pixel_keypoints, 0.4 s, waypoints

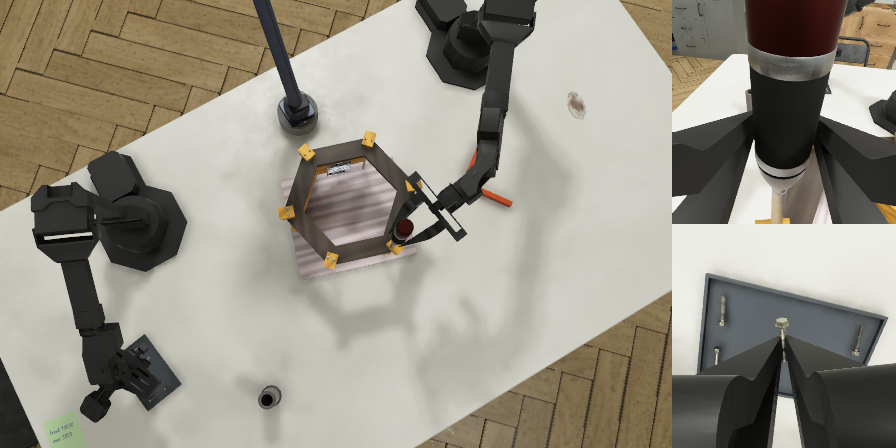R -431 315 1309, 4 16 99, 83 55 -12, 2. L 119 23 1103, -77 62 16, -61 -78 15, 30. Camera 1414, 0 -19 -98

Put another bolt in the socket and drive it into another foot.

R307696491332680491337686491 L612457501554503501569530502
